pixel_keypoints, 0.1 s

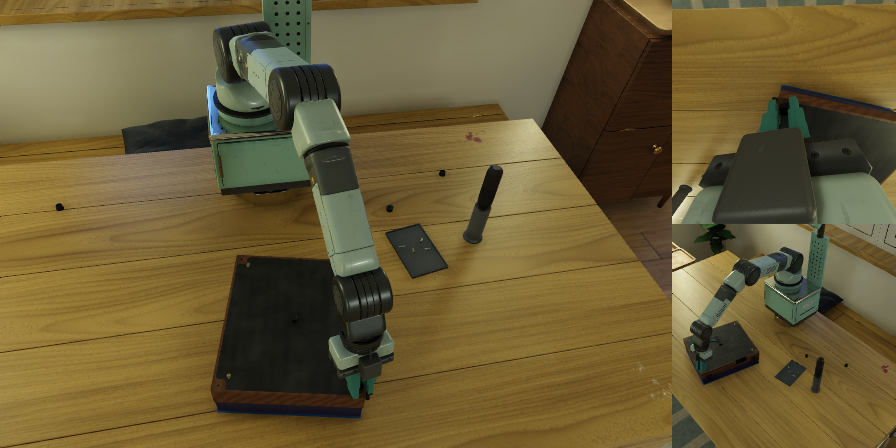R 42 279 915, 2 79 61, -93 24 -28, 16. Camera 973, 5 -68 -73

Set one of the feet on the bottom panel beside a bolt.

R524674503529738501518744505
